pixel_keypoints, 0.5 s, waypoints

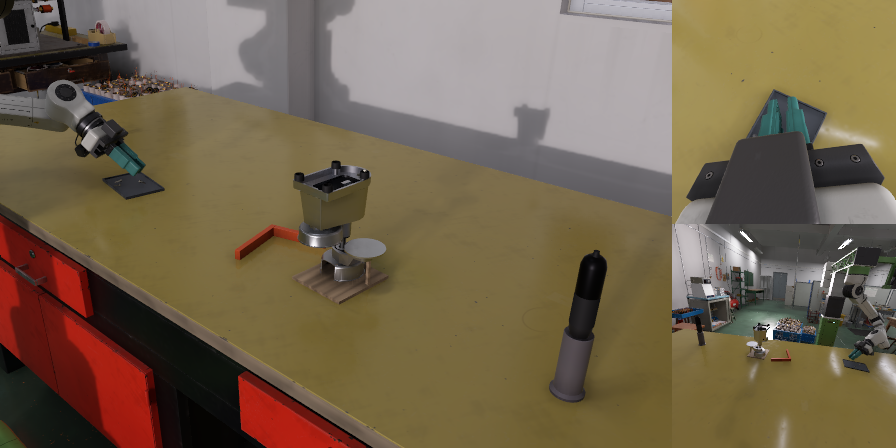R -469 -133 1502, 72 68 9, -28 41 -87, 11. Base. Camera 1346, 2 -90 -43

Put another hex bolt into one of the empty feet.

R267371533307420529301426534
